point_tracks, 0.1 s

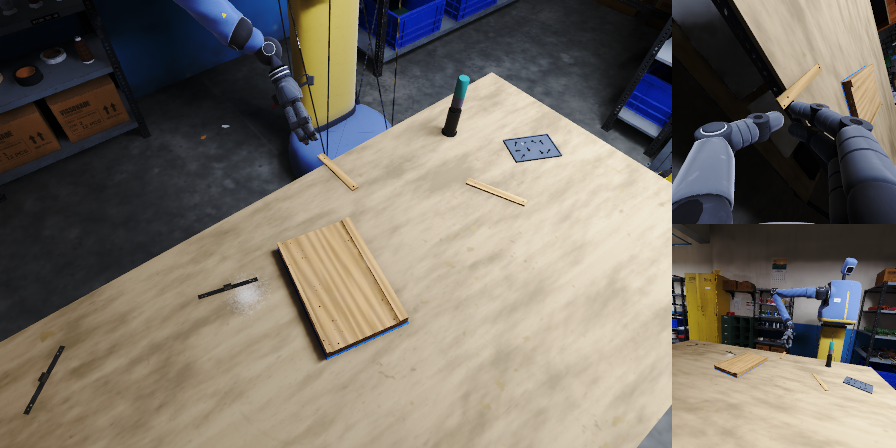R -75 -257 1317, 44 87 22, -10 29 -95, 6, tips 0 -12 168, 15 16 173, -15 17 173. Base. Camera 954, 1 -60 -80
0: (290.7, 97.8, 1.291)
1: (310.1, 135.4, 1.330)
2: (308.7, 136.3, 1.305)
3: (0.000, -0.012, 0.168)
4: (0.015, 0.016, 0.173)
5: (-0.015, 0.017, 0.173)
base: (0.000, 0.000, 0.000)

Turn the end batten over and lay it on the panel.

0: (288.6, 103.2, 1.318)
1: (309.9, 138.9, 1.335)
2: (308.4, 138.8, 1.316)
3: (0.000, -0.003, 0.167)
4: (0.015, 0.006, 0.172)
5: (-0.015, 0.007, 0.172)
